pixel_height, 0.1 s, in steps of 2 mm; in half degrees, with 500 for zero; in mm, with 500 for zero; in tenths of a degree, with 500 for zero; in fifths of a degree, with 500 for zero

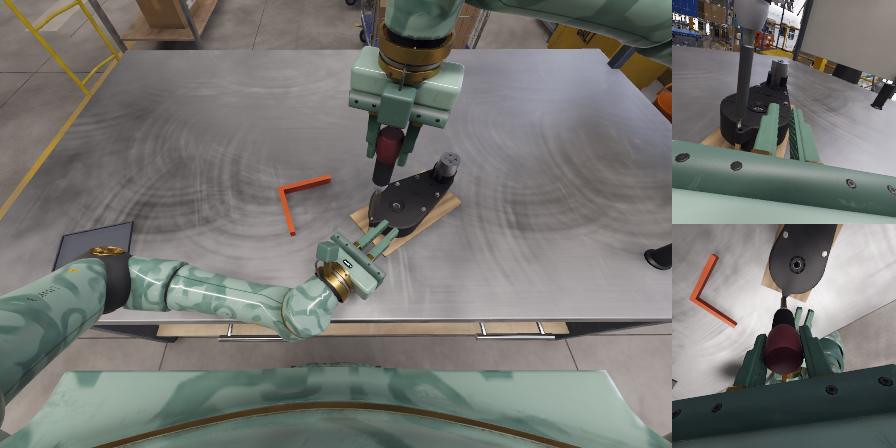R 74 270 275, -1 100 0, 94 1 -34, 34. L 95 426 231, 71 1 70, 70 -1 -71, 13. Base. Head 0 60. Camera 1287, 0 87 50, 100 0 0

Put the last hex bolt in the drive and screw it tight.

R387152508500500500490 L386230431 B500500500 E499499
